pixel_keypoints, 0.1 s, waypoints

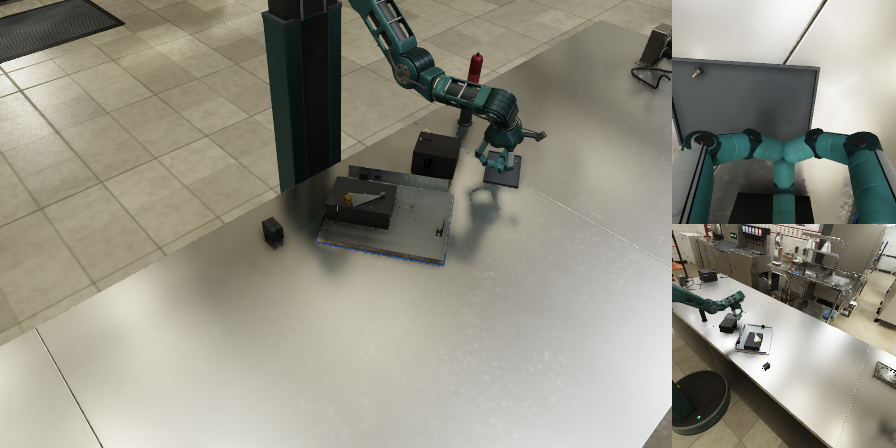R 442 -154 1452, 1 72 70, -69 51 -51, 0, tips 0 -9 135, 7 4 135, -8 4 134. Base. Camera 932, 0 -72 -69

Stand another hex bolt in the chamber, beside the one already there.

R653339488647393488644396493t500507495i487495490m512496491 B500500500
